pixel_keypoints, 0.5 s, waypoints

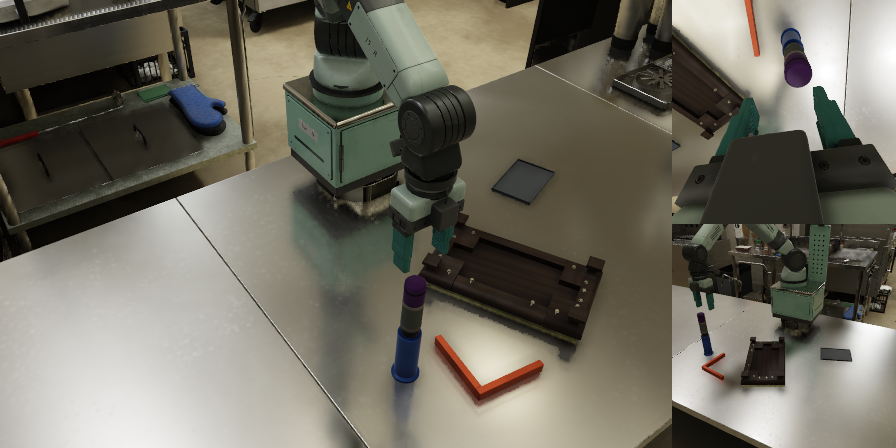R 125 41 913, 1 76 65, -84 36 -41, 62. Camera 882, 0 -76 -65

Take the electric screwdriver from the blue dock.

R588460480600540484561578477
